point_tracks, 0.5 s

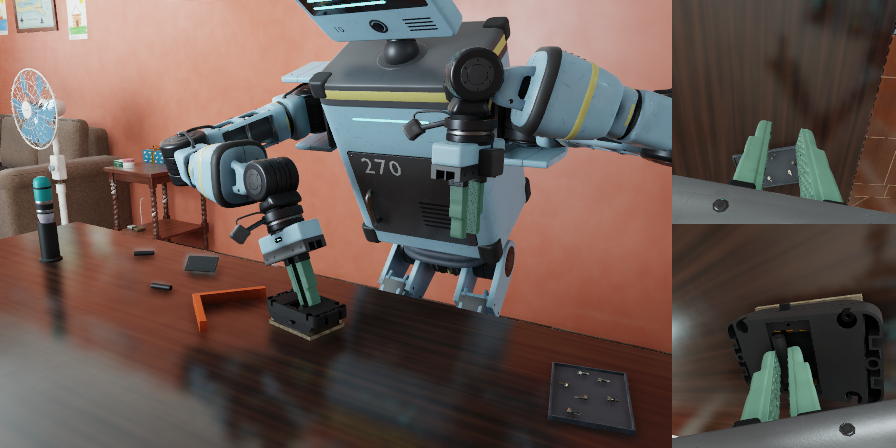R -44 123 1007, 31 95 -6, -65 26 71, 9. L 182 4 861, 0 97 25, 69 -18 70, 24. Base. Camera 414, -1 -97 -25
0: (286.2, 228.2, 1.014)
1: (313.9, 296.1, 0.996)
2: (302.8, 299.2, 1.017)
10: (468.7, 140.3, 0.831)
11: (472.8, 223.1, 0.876)
12: (455.7, 228.9, 0.845)
base: (0.000, 0.000, 0.000)

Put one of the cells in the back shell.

0: (286.3, 227.8, 1.014)
1: (316.8, 295.1, 0.992)
2: (300.1, 299.5, 1.023)
10: (468.6, 140.3, 0.830)
11: (472.7, 223.2, 0.876)
12: (455.6, 229.0, 0.845)
